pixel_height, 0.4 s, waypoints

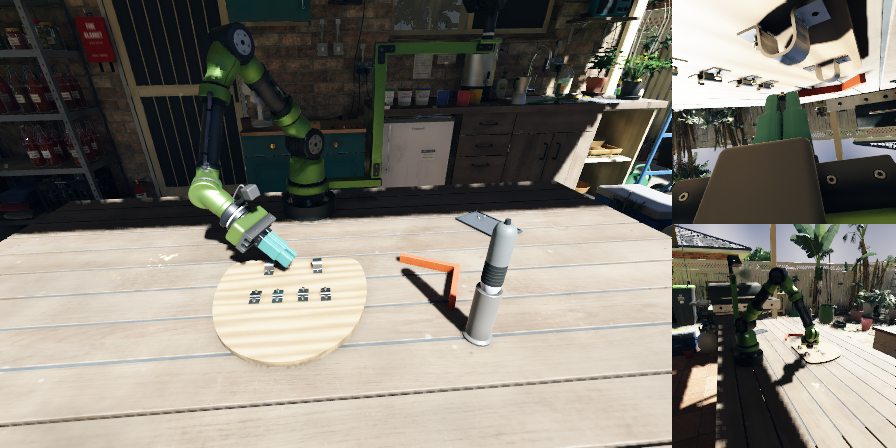R -108 362 538, 76 59 -28, 33 1 94, 6. Camera 422, -1 47 88, 100 2 0

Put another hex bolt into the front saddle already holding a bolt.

R282251064502435542497
